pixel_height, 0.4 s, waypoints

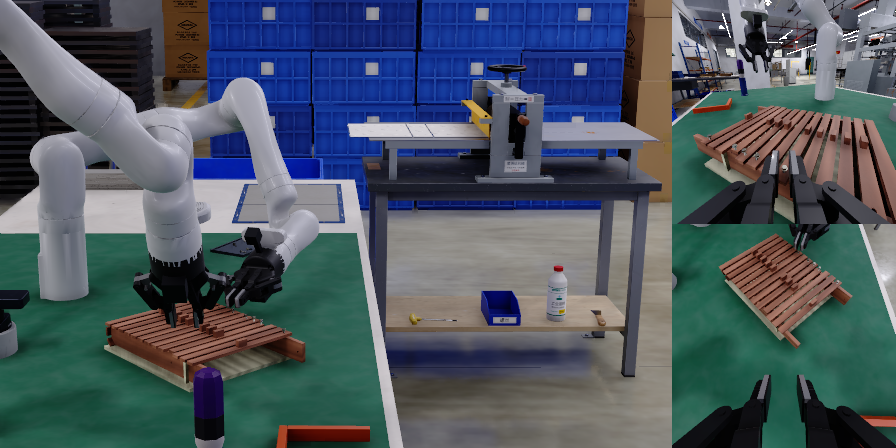R -223 497 1439, -1 86 50, 100 0 2, 28. L -181 597 1817, -31 17 -93, -95 3 32, 10. Camera 669, 0 24 97, 100 0 0

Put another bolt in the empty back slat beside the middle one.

R183312171 L239276095525488537500
